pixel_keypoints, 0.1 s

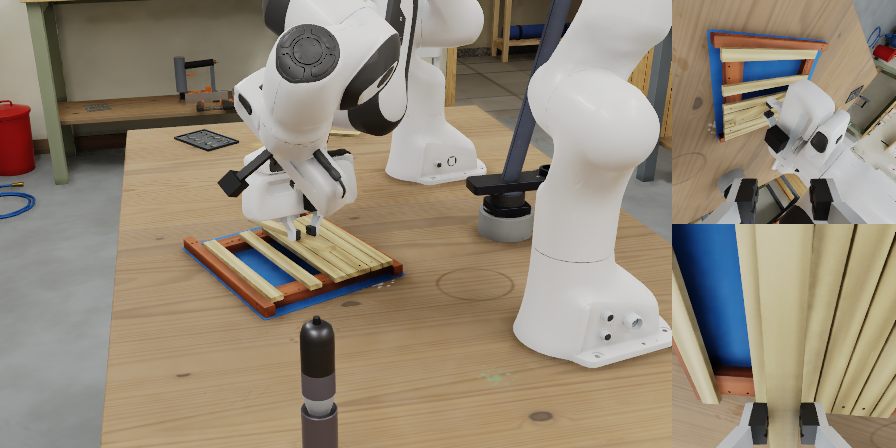R -54 12 1331, 3 96 27, 82 -18 54, 21. L -68 -76 1124, -13 38 92, -62 -75 22, 36. Camera 625, -2 -92 -40

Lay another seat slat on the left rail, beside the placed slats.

R463422498462528511472524502 L458354500
